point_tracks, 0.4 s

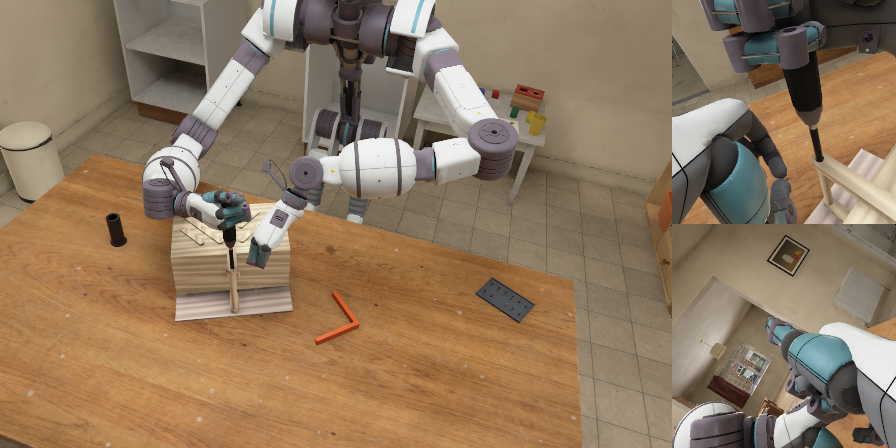R -180 -52 1230, 95 -21 22, 31 62 -72, 0, tips 85 117 98, 32 56 88, 7 48 76. L -195 86 1323, -33 66 68, 29 -61 74, 0, tips 24 -46 133, 27 -70 136, 9 -54 93. Base. Camera 1150, 8 -75 -65
0: (206.2, 211.1, 1.203)
1: (257.1, 198.3, 1.237)
2: (258.8, 203.3, 1.223)
3: (0.085, 0.117, 0.098)
4: (0.032, 0.056, 0.088)
5: (0.007, 0.048, 0.076)
10: (269.1, 225.8, 1.242)
11: (259.1, 254.5, 1.331)
12: (255.9, 259.8, 1.316)
13: (0.024, -0.046, 0.133)
14: (0.027, -0.070, 0.136)
15: (0.009, -0.054, 0.093)
base: (0.000, 0.000, 0.000)

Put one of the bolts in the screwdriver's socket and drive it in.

0: (205.6, 212.6, 1.205)
1: (256.4, 199.5, 1.238)
2: (258.1, 204.6, 1.224)
3: (0.084, 0.117, 0.099)
4: (0.032, 0.056, 0.085)
5: (0.007, 0.051, 0.072)
10: (269.0, 226.0, 1.242)
11: (259.0, 254.7, 1.330)
12: (255.8, 259.9, 1.316)
15: (0.008, -0.055, 0.092)
